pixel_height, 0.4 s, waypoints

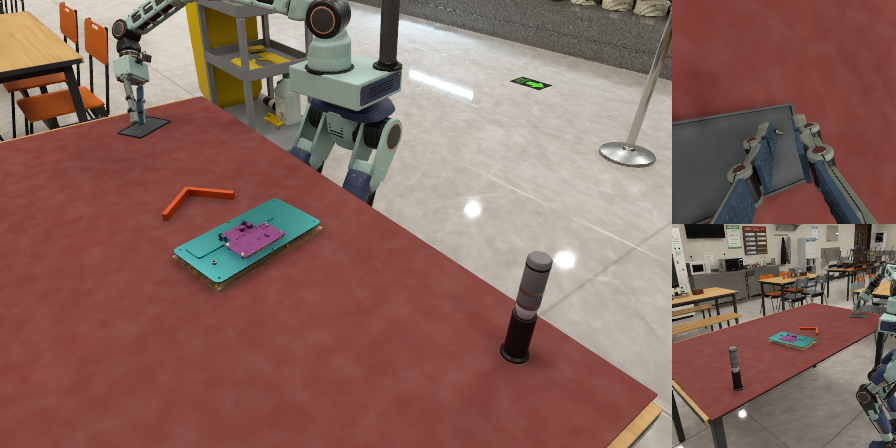R -633 621 1530, 15 78 -61, -32 -55 -77, 21. Base. Camera 671, 0 56 83, 100 1 0

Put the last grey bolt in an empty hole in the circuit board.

R137117048488523489507 B500500500
